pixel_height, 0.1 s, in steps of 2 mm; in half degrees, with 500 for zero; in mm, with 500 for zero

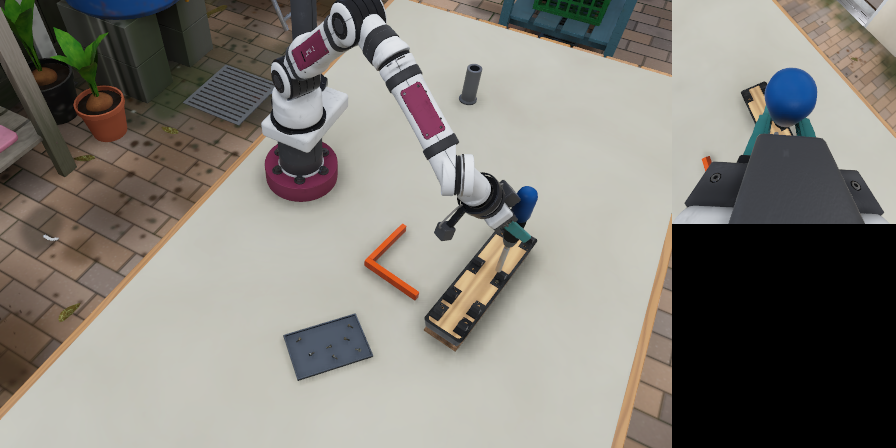R 324 798 641, 60 77 22, 34 1 -94, 29. Camera 1764, 0 78 63, 100 -1 0

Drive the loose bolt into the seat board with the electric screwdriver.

R517226484500500500471
